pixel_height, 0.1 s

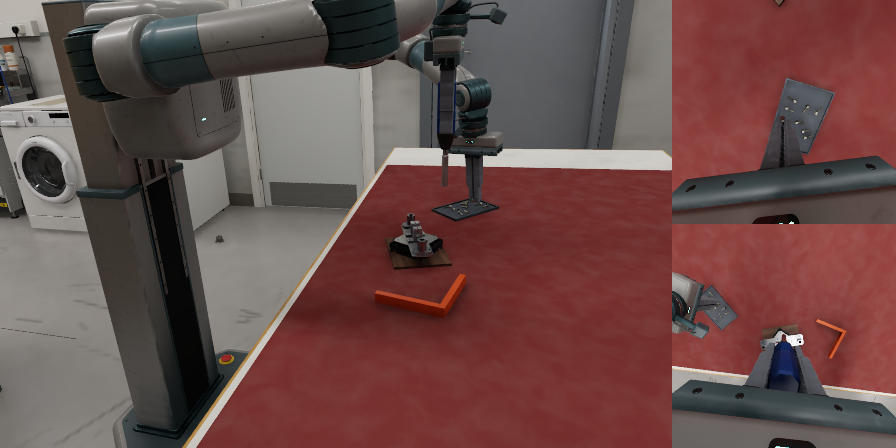R 207 206 989, 0 100 0, -28 0 -96, 34. L 334 444 1225, 8 100 3, -81 5 59, 3. Base. Camera 488, -2 38 93, 100 6 0

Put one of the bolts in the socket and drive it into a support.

R446123283500500500490 L468190065471493511497 B500500500
